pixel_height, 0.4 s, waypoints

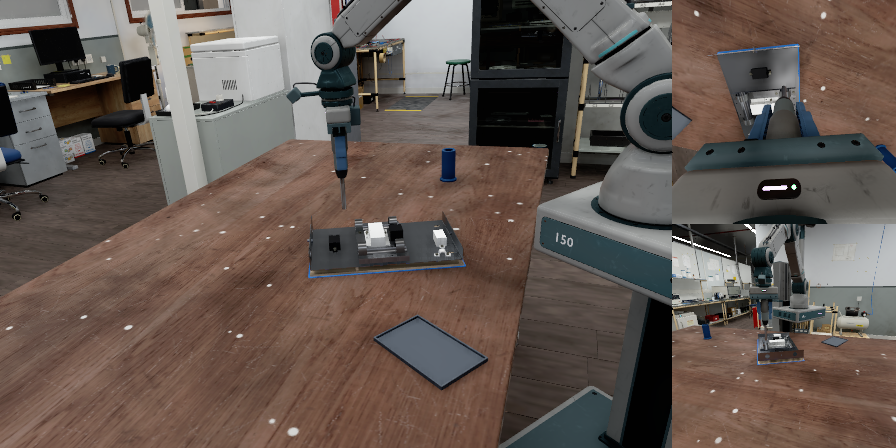R -12 310 1040, 0 100 0, -2 0 100, 34. Base. Camera 497, -3 40 92, 100 7 0

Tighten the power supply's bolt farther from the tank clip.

R328175167500501501466 B500500500
